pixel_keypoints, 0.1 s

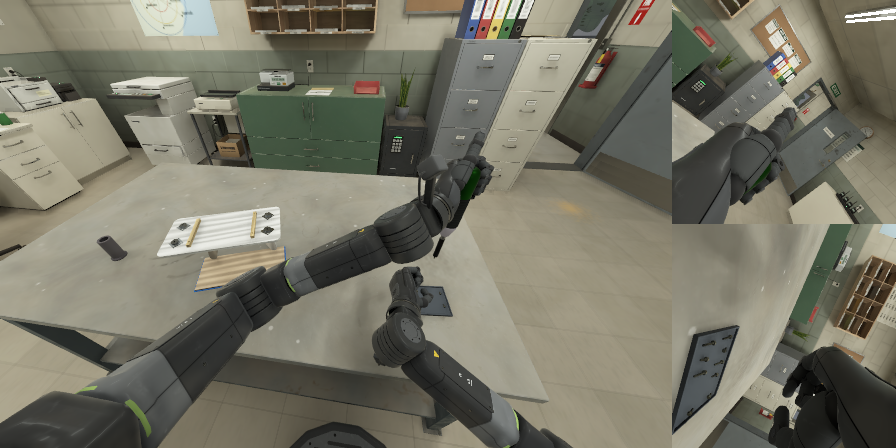R 225 159 575, 85 1 52, -43 -55 72, 3, tips 18 34 107, 18 60 108, 6 43 74, -10 40 66, -21 40 59. L 292 -85 389, 100 -7 -5, 2 73 -68, 0, tips 66 -95 80, 22 -44 80, 5 -41 79, -11 -38 77, -29 -46 78. Base. Head 7 38. Camera 1378, -1 -76 -65

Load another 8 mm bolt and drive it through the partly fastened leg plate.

R567598477592594523584586520t500500500i500500500m500500500r500500500l500500500 L581405487654404492647392501t498499500i500500495m501499495r500499496l500500499 B500500500
